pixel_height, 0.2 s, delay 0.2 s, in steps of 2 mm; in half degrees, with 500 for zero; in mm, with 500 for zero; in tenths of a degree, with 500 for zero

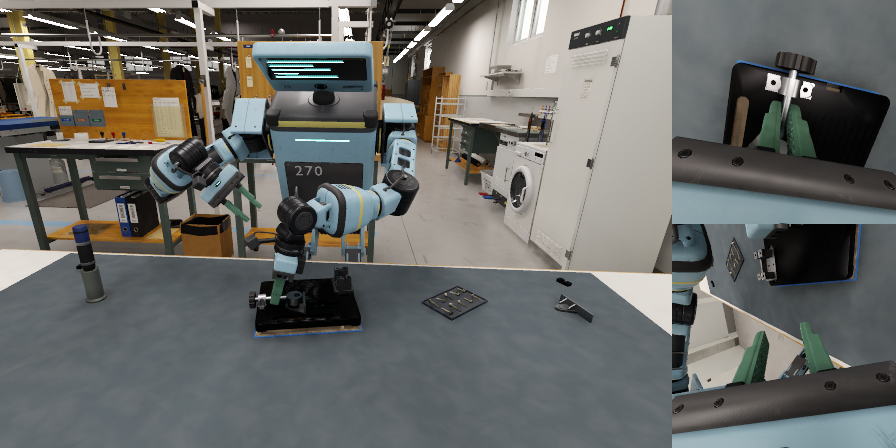R -222 295 928, 73 68 -5, -68 71 -21, 38. L -138 453 757, -26 96 -5, -12 2 99, 9. Base. Camera 1271, 0 33 94, 100 -1 0

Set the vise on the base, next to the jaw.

R250210488 L276297408500500500491 B500500500
